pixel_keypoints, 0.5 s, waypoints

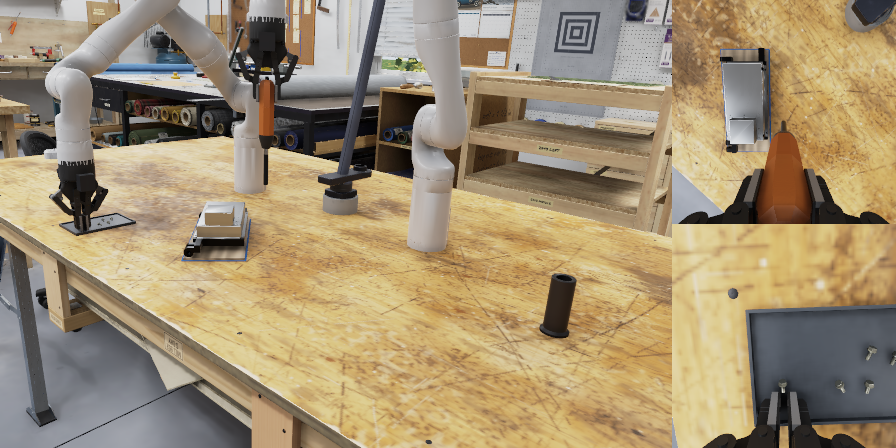R -595 -9 1282, -5 95 31, 70 -19 69, 6. L -149 -289 1182, -5 95 31, 99 1 12, 32. Camera 1203, 5 -95 -31

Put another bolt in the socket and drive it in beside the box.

R241418503239495501253491504 L431211500435300498425298501
